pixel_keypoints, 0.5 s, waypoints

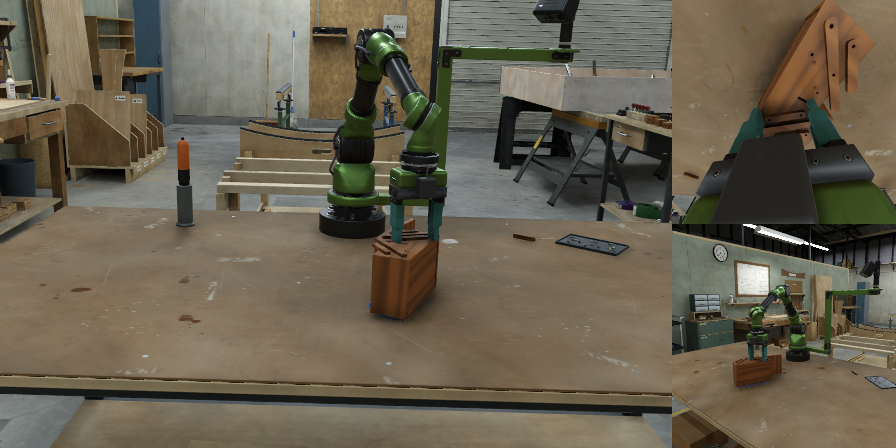R 147 19 1266, -3 96 26, -95 5 -29, 63. Camera 473, 3 -96 -26

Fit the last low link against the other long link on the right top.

R587399502609491506559497497
